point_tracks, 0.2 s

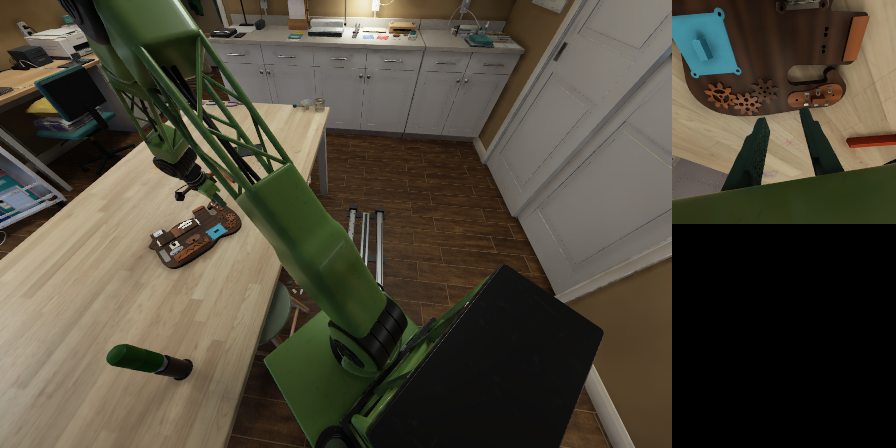R -464 -84 906, 12 48 87, -84 -42 34, 40. Base. Camera 710, 0 -63 -78
0: (200.2, 183.2, 0.802)
1: (224.2, 205.0, 0.896)
2: (214.3, 199.3, 0.916)
base: (0.000, 0.000, 0.000)

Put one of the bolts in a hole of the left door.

0: (203.5, 177.3, 0.834)
1: (228.4, 195.9, 0.935)
2: (217.7, 191.3, 0.952)
